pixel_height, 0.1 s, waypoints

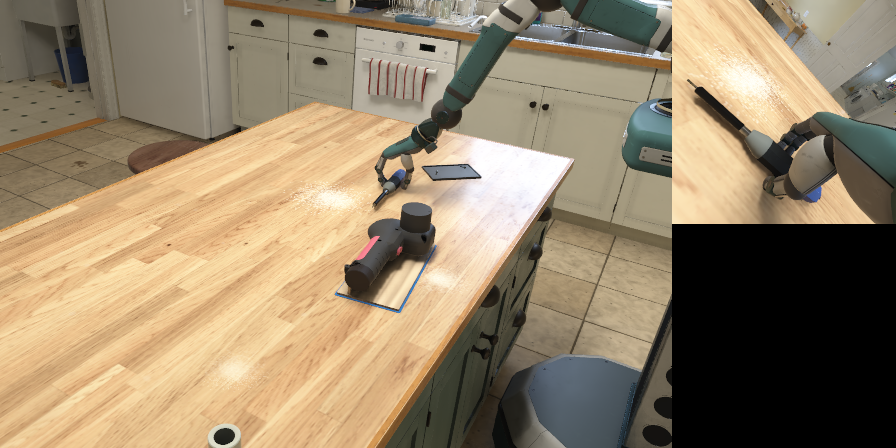R 183 634 1426, 1 100 2, -91 0 40, 40, tips 15 18 124, 24 73 125, 6 74 125. Base. Camera 653, 2 47 88, 100 -4 0

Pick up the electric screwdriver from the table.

R393182019500500500497t500500500i500496500m500497500
